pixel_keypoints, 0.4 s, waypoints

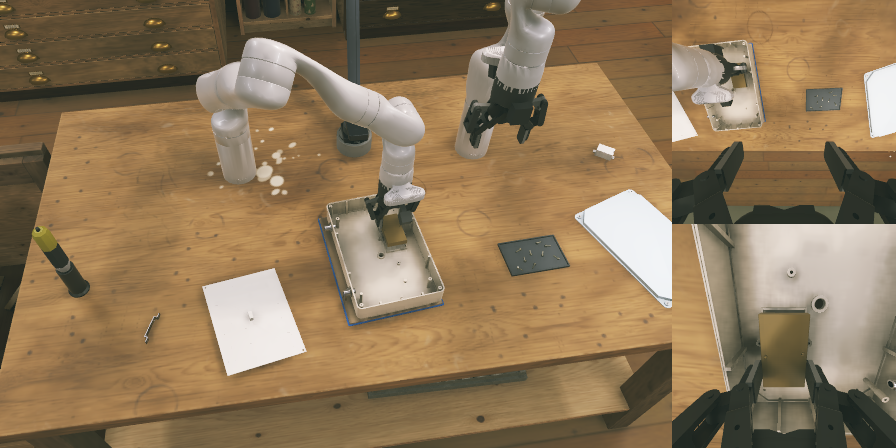R 134 -14 1360, 0 62 79, -97 19 -15, 48. L 314 -165 1074, 0 62 79, 99 -11 9, 85. Camera 1131, 0 -61 -79

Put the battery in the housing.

R557443503565489502542496504 L676297500
